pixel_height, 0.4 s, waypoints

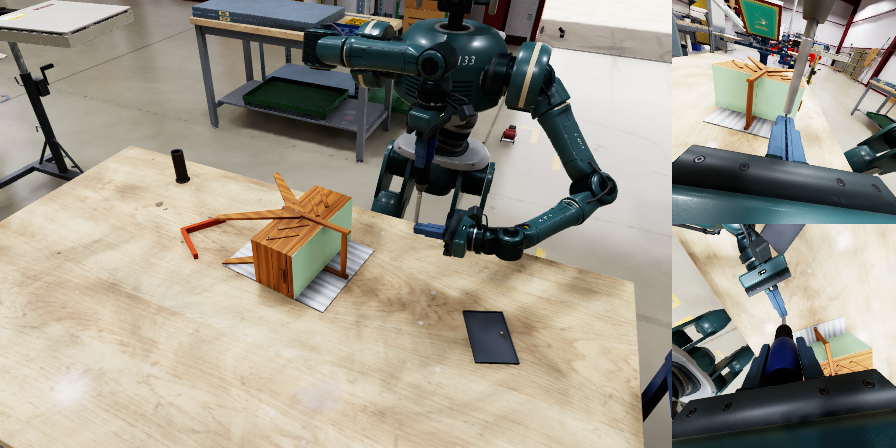R 199 506 894, 1 100 0, -60 0 -80, 35. L 209 698 889, -89 13 43, 43 0 90, 1. Base. Camera 860, 1 61 79, 100 -1 0

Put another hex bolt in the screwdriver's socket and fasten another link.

R424157354500500500466 L418227163500500500499 B500500500
